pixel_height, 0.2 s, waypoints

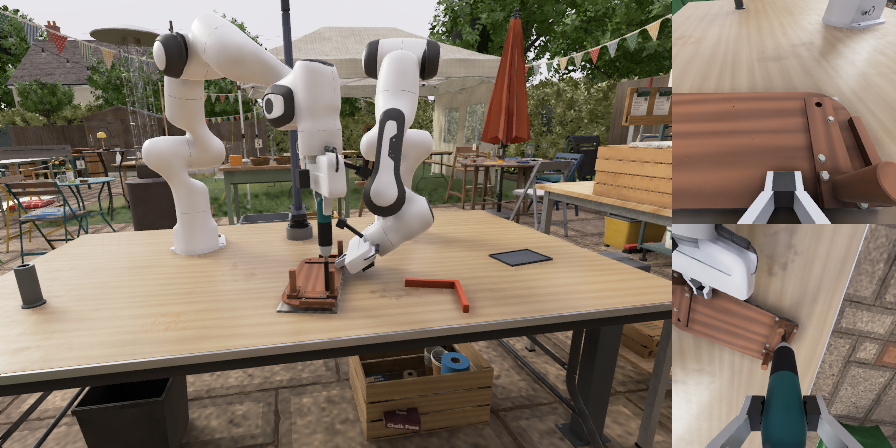R -30 148 726, 1 100 0, 32 0 -95, 31. L 0 346 916, -85 52 8, 10 1 99, 0. Camera 380, -1 25 97, 100 3 0

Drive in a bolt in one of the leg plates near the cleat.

R323205233500517500490 L339263029500500499501
